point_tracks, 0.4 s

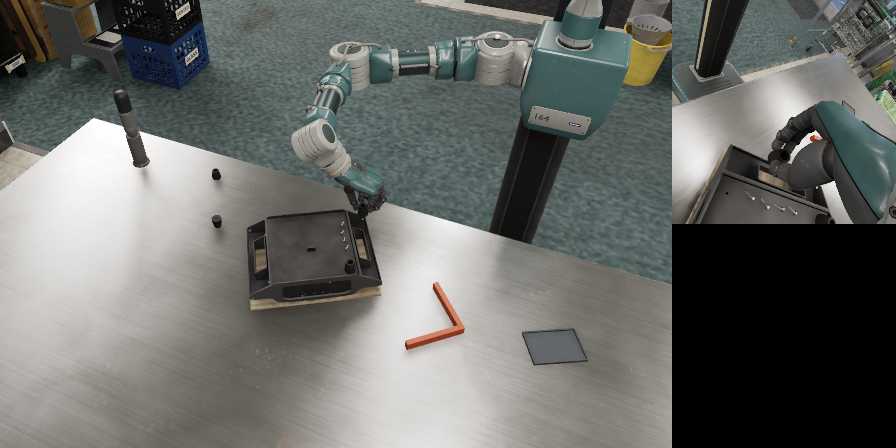R 61 -44 1274, 0 70 71, 100 -3 3, 12, tips 15 33 125, 24 58 125, 6 63 125, -10 42 57, -21 41 52. Base. Camera 1010, 1 -70 -71
0: (363.6, 162.8, 1.189)
1: (354.6, 204.0, 1.274)
2: (368.8, 203.6, 1.275)
3: (0.015, 0.033, 0.125)
4: (0.024, 0.058, 0.125)
5: (0.006, 0.063, 0.125)
6: (-0.010, 0.042, 0.057)
7: (-0.021, 0.041, 0.052)
base: (0.000, 0.000, 0.000)

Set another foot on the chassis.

0: (330.0, 157.1, 1.204)
1: (325.7, 197.9, 1.290)
2: (334.3, 198.2, 1.290)
3: (0.016, 0.043, 0.123)
4: (0.023, 0.055, 0.125)
5: (0.006, 0.057, 0.123)
7: (-0.021, 0.040, 0.053)
